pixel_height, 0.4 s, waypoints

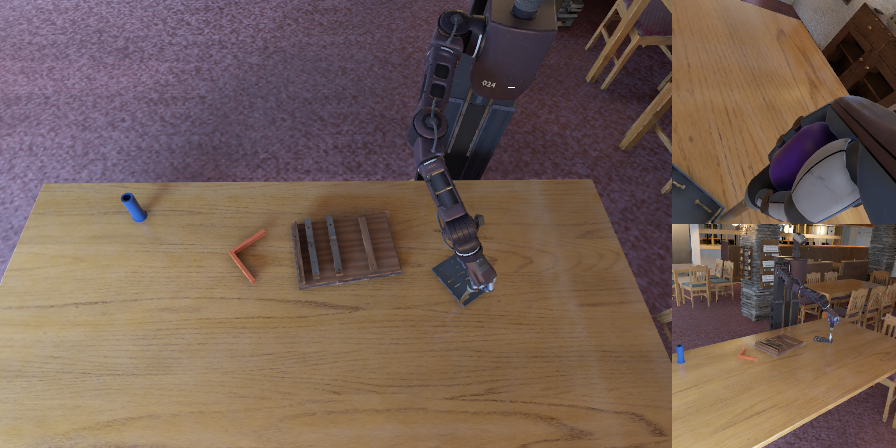R 394 1013 455, 8 99 7, 65 0 -76, 22, tips 13 22 104, 19 55 105, 5 58 105, -8 36 47, -18 35 43. Base. Camera 1180, 1 85 52, 100 -2 0

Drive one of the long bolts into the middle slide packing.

R477278168501500499486t502515496i499494498m500493498r500500500l500500500 B500500500
